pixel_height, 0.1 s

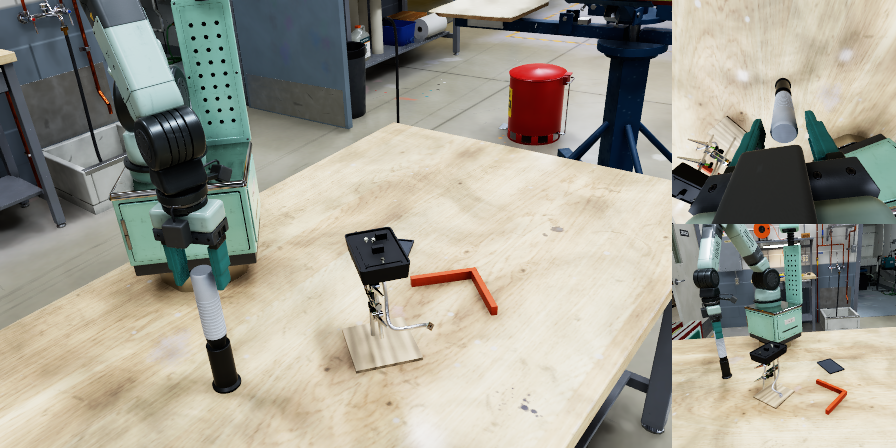R -245 512 785, 0 100 1, -96 0 28, 58. Camera 727, -4 49 87, 100 9 0

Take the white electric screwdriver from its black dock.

R205289191500500500500
